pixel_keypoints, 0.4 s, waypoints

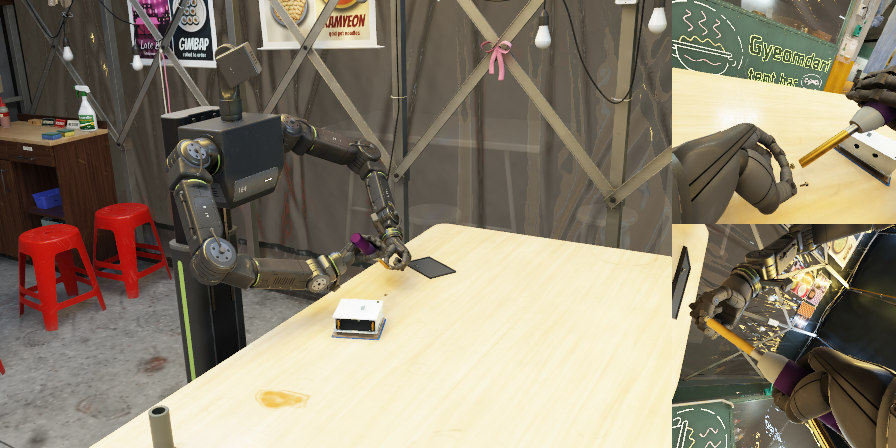R 129 73 1943, 98 6 -20, 16 -85 50, 0, tips 13 38 101, 18 41 104, 5 37 101, -10 40 102, -23 39 90. L 159 135 2068, -42 79 -44, -83 -14 54, 0, tips 15 -34 90, 17 -44 91, 6 -37 54, -8 -36 48, -18 -34 44. Base. Camera 837, -5 -95 -31

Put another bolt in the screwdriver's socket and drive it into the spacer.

R503533500546544499547531501t504525486i497476484m499498499l499499500 L568518499549567500557570498t500497499i500504497m500500500r501501501l500500500 B500500500
